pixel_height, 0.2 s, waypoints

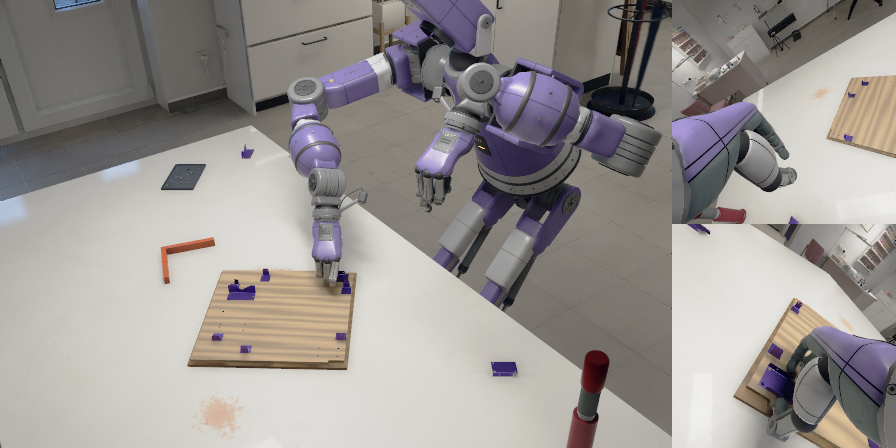R -57 971 1257, 0 100 -3, -8 -3 -100, 26, tips 16 18 107, 17 74 108, 6 44 73, -10 40 65. L 140 664 1078, 0 100 0, 67 0 74, 5, tips 15 -32 124, 15 -62 125, 7 -44 74, -10 -41 66. Base. Camera 983, -3 55 84, 100 6 0

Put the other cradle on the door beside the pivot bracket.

R333274026500500500499t500502500i500500500m500500501r500500501 L432201319500500500499t500501500i500500500m500500500r500500500
